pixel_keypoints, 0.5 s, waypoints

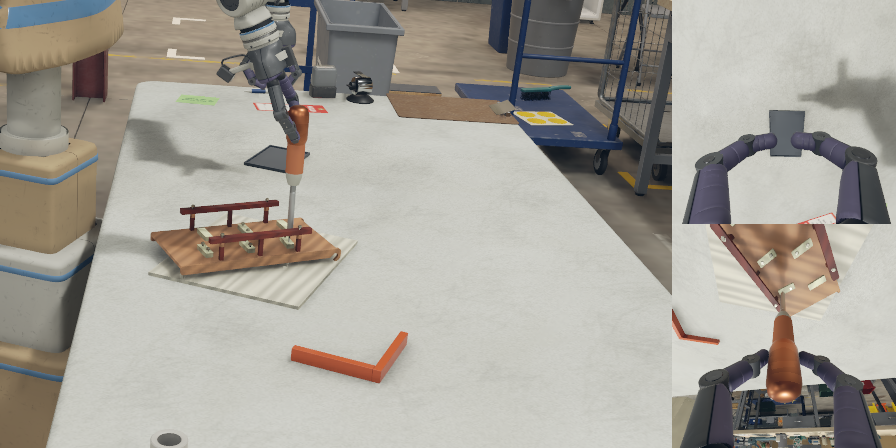R -65 -153 1787, 34 89 30, 14 -36 92, 29, tips 0 -23 145, 0 22 145. L -134 -268 2222, -9 93 36, -96 -18 21, 13, tips 0 15 130, 0 -15 131. Base. Camera 739, 9 -93 -36

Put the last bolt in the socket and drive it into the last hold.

R433255500458362504461353496t500522491i500468485 L437213500423298500442303500t500500500i500500500 B500500500
